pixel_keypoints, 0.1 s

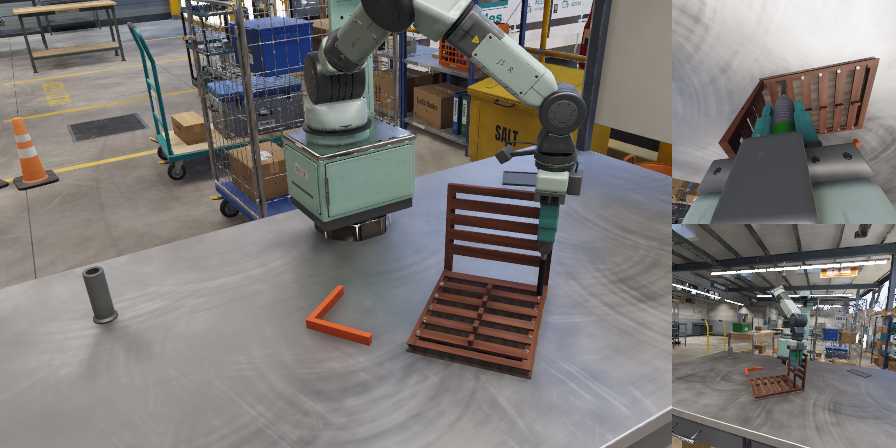R 382 11 1036, 7 90 44, -40 42 -81, 30. Camera 656, -6 -89 -44

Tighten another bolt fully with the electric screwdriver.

R715415499709504488709512511
